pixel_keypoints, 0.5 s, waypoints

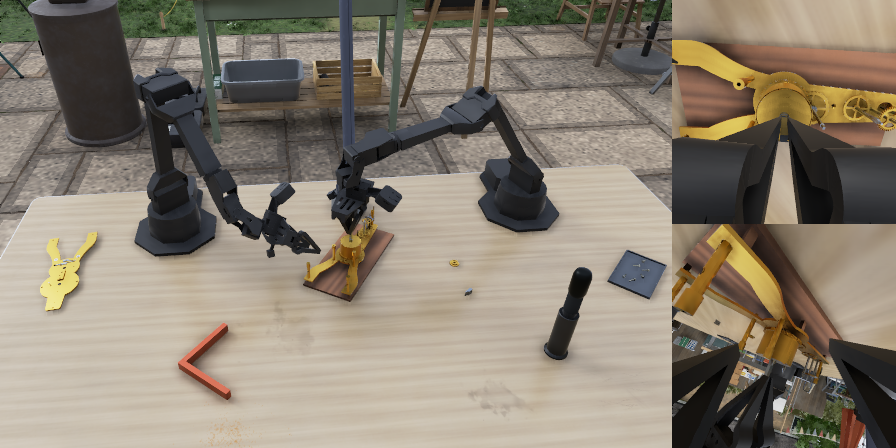R -59 53 1340, 81 36 45, -43 -16 89, 66. L 36 15 1343, -1 79 61, 45 -54 71, 4. Camera 918, 0 -80 -60

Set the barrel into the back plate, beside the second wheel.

R431505500481537500468526500 L516443499517500503510513495
